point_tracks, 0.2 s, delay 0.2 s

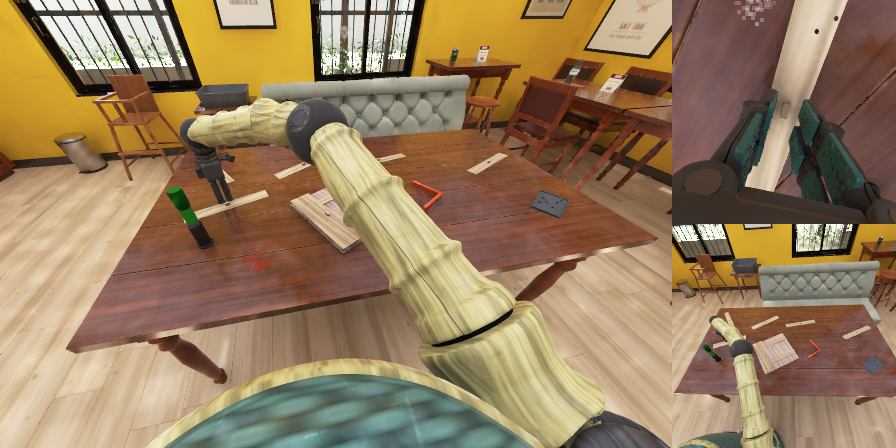R -420 -106 838, 1 73 68, 52 58 -62, 24. Base. Camera 549, 0 -72 -69
0: (210.2, 165.5, 0.756)
1: (221.5, 191.6, 0.852)
2: (224.0, 197.6, 0.824)
base: (0.000, 0.000, 0.000)

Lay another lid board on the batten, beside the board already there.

0: (211.0, 166.4, 0.758)
1: (222.0, 192.3, 0.854)
2: (224.6, 198.3, 0.827)
